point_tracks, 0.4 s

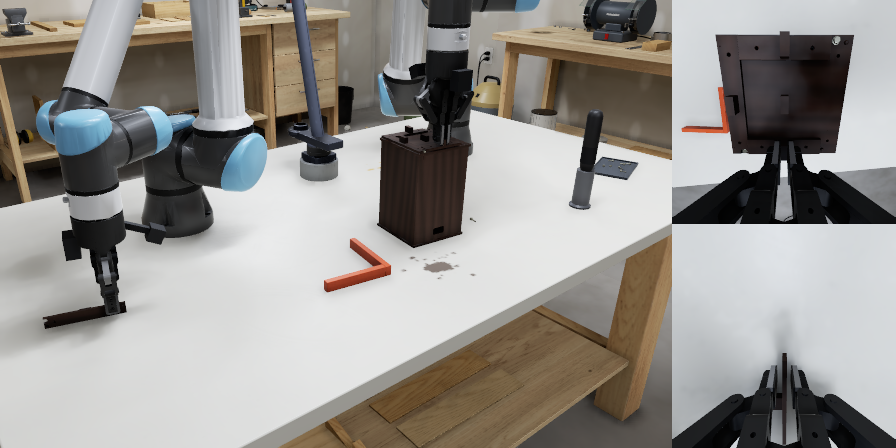R -363 116 969, -1 91 42, 39 39 -84, 15. L 201 -178 1142, 1 91 41, 86 -21 46, 7. Camera 544, 0 -91 -42
0: (98.3, 227.8, 0.919)
1: (108.9, 290.1, 0.984)
2: (110.5, 300.7, 0.955)
10: (445.4, 64.6, 1.093)
11: (446.6, 128.2, 1.148)
12: (435.7, 130.2, 1.135)

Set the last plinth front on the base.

0: (98.3, 227.7, 0.919)
1: (109.1, 292.1, 0.978)
2: (110.1, 298.5, 0.960)
10: (445.1, 64.7, 1.092)
11: (444.8, 128.5, 1.146)
12: (436.6, 130.0, 1.137)
